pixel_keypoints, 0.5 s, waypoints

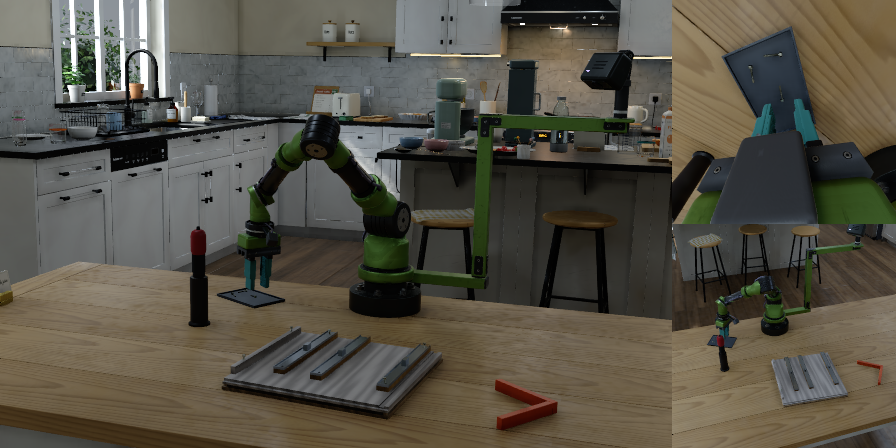R -191 143 2126, -6 97 23, 82 -8 57, 30. Camera 1327, 2 -98 -18

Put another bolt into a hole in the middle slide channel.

R422532501415604504426601500
